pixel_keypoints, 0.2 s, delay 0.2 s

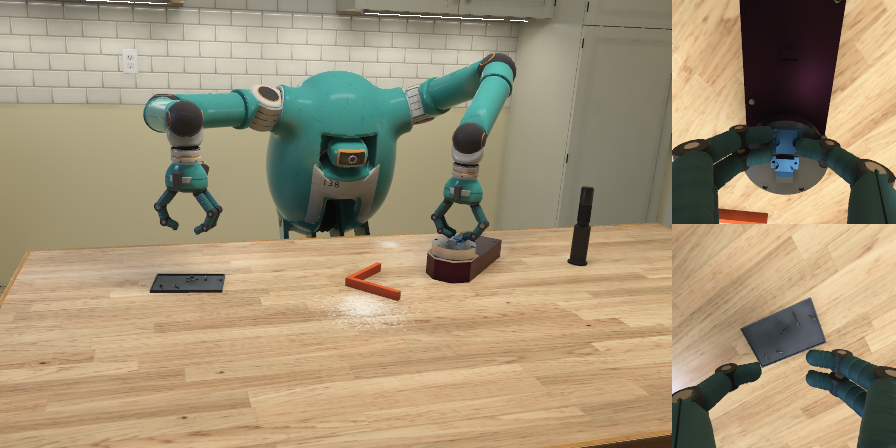R -310 15 1376, -4 96 28, 96 11 -24, 42, tips 0 -30 130, 12 29 131, -12 29 131. L 284 33 1532, -5 96 29, 85 20 -49, 21, tips 0 20 129, 12 -18 131, -12 -18 131. Base. Camera 527, 4 -96 -28

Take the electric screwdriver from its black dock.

R350425500340507500364512501t500501500i500499500m500499500 L627437498631516496610509500t500508500i500492500m500491500
